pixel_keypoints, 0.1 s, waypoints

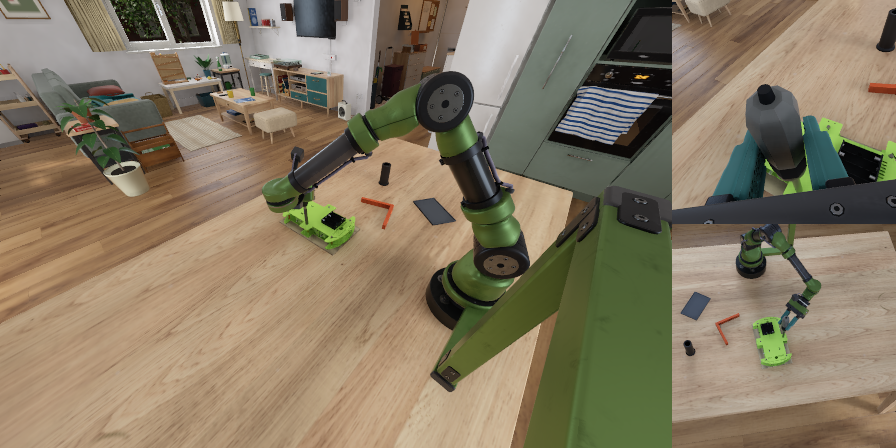R -97 -106 659, 6 -22 97, 100 3 -6, 36. Camera 553, 0 -74 -67

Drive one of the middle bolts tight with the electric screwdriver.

R457453506463447504470447507
